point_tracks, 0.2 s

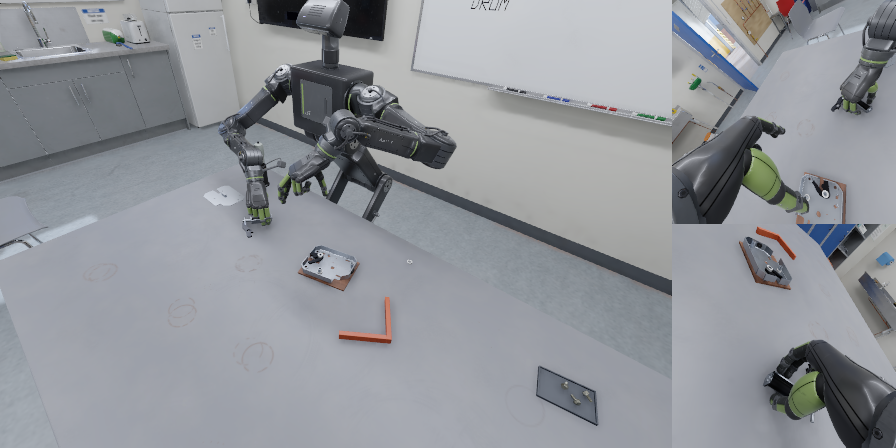R -263 -22 1134, -3 75 66, 25 64 -72, 31, tips 15 24 125, 24 71 126, 6 70 125, -10 40 66, -21 39 59. L -88 -80 851, -2 77 63, 97 -13 19, 96, tips 15 12 123, 23 -103 125, 6 -107 125, -10 -40 66, -22 -39 59. Base. Camera 714, 2 -78 -63
0: (260.0, 190.5, 1.055)
1: (263.6, 212.8, 1.153)
2: (264.7, 221.5, 1.115)
3: (0.015, 0.024, 0.125)
4: (0.024, 0.071, 0.126)
5: (0.006, 0.070, 0.125)
6: (-0.010, 0.040, 0.066)
7: (-0.021, 0.039, 0.059)
10: (301.4, 154.9, 0.776)
11: (323.8, 191.9, 0.863)
12: (282.6, 196.7, 0.840)
13: (0.015, 0.012, 0.123)
14: (0.023, -0.103, 0.125)
15: (0.006, -0.107, 0.125)
16: (-0.010, -0.040, 0.066)
17: (-0.022, -0.039, 0.059)
base: (0.000, 0.000, 0.000)

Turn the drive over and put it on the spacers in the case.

0: (260.0, 190.9, 1.057)
1: (263.7, 213.7, 1.151)
2: (264.6, 221.0, 1.121)
3: (0.015, 0.029, 0.125)
4: (0.024, 0.065, 0.126)
5: (0.006, 0.065, 0.125)
7: (-0.021, 0.040, 0.059)
10: (301.2, 154.9, 0.776)
11: (323.7, 191.9, 0.863)
12: (282.5, 196.7, 0.840)
13: (0.016, 0.012, 0.123)
14: (0.024, -0.106, 0.124)
16: (-0.010, -0.040, 0.065)
